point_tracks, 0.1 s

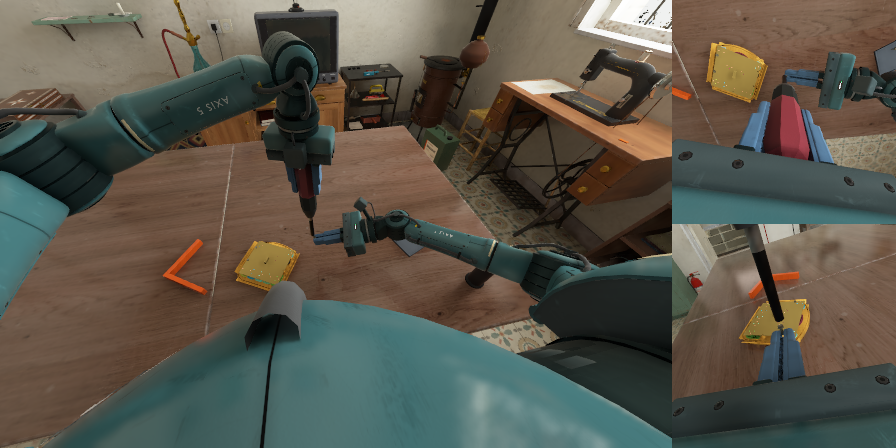R -46 41 602, -96 19 20, -2 -78 63, 2. L -60 -76 455, 0 63 78, 99 11 -9, 33. Base. Camera 583, 0 -63 -77
0: (361.8, 230.4, 0.578)
1: (317.6, 241.8, 0.595)
2: (317.8, 235.1, 0.608)
10: (298.0, 129.1, 0.362)
11: (318.2, 186.8, 0.453)
12: (292.5, 184.2, 0.458)
base: (0.000, 0.000, 0.000)

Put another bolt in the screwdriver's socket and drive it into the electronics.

0: (360.7, 230.4, 0.577)
1: (316.4, 241.6, 0.594)
2: (316.7, 235.5, 0.607)
10: (297.8, 128.3, 0.361)
11: (310.0, 185.6, 0.453)
12: (300.4, 184.6, 0.455)
